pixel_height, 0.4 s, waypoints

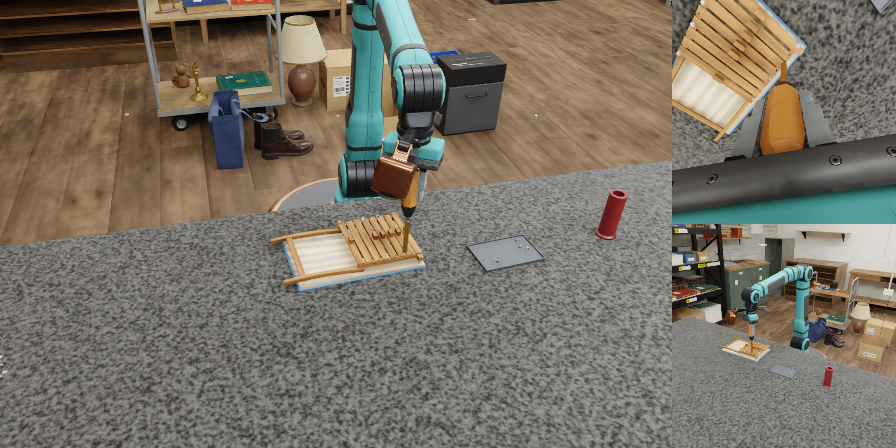R 151 663 1028, 0 100 0, 94 -1 -34, 31. Base. Camera 855, 0 58 81, 100 0 0

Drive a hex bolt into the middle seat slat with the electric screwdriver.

R409192192500519500490 B500500500
